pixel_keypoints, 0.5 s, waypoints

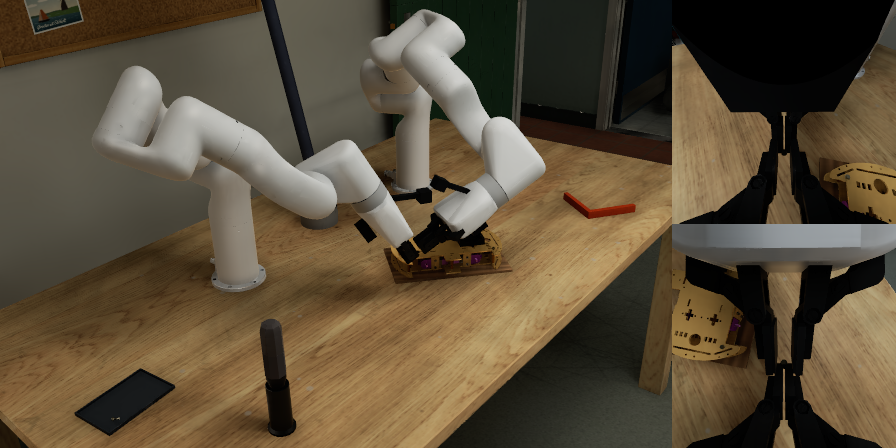R 146 55 1461, 52 69 50, 30 41 -86, 2. L 190 32 1465, -80 61 1, -30 -40 87, 13. Camera 815, -6 -90 -44

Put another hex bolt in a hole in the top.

R541478500568536498570541502 L633472500
